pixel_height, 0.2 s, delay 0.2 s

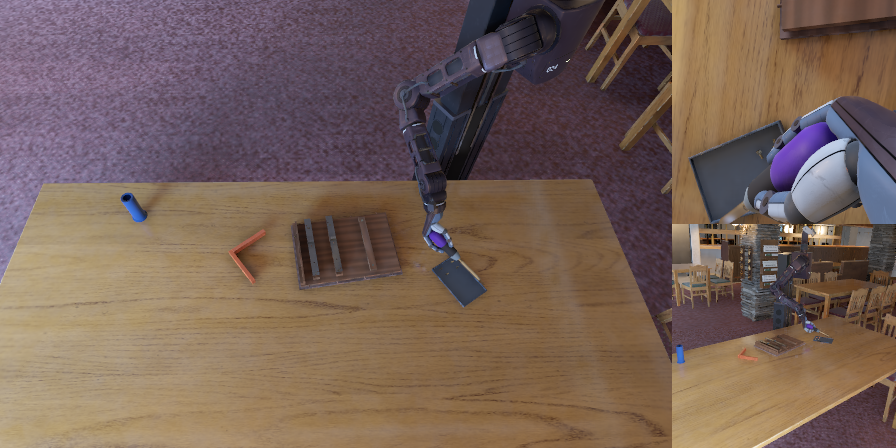R 347 1096 598, 64 38 -67, -55 83 -6, 21, tips 13 21 105, 20 53 104, 6 57 104, -8 36 47, -18 35 43. Base. Camera 1180, 1 85 52, 100 -2 0

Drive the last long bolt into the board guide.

R446244087500500500485t501516495i499494498m499490496r500500500l500500500 B500500500
